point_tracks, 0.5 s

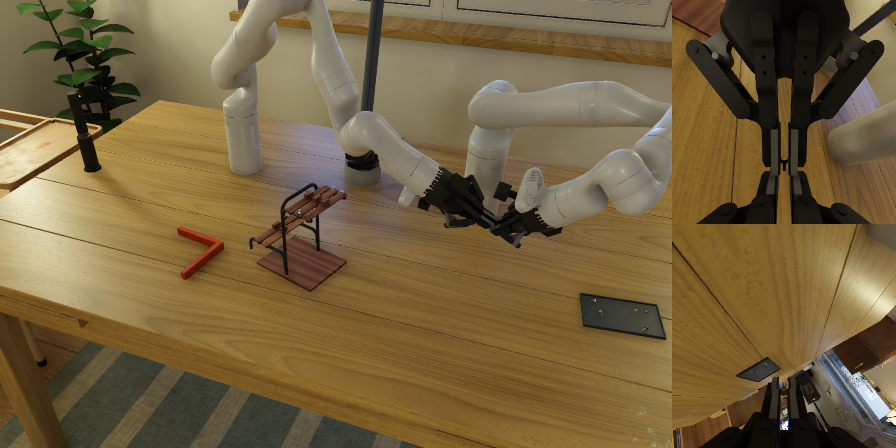R 303 -13 1205, 82 52 23, 41 -83 38, 6. L 339 3 1201, -39 22 89, 41 -83 39, 10. Camera 814, -1 -82 -57
0: (436.8, 185.3, 1.177)
1: (480.5, 221.8, 1.200)
2: (484.5, 211.4, 1.210)
10: (541.9, 210.3, 1.094)
11: (502.7, 218.5, 1.207)
12: (498.3, 230.7, 1.195)

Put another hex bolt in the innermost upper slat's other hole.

0: (417.3, 169.7, 1.163)
1: (458.7, 208.7, 1.192)
2: (460.3, 201.9, 1.205)
10: (562.7, 216.0, 1.083)
11: (520.2, 225.7, 1.194)
12: (519.7, 239.5, 1.184)
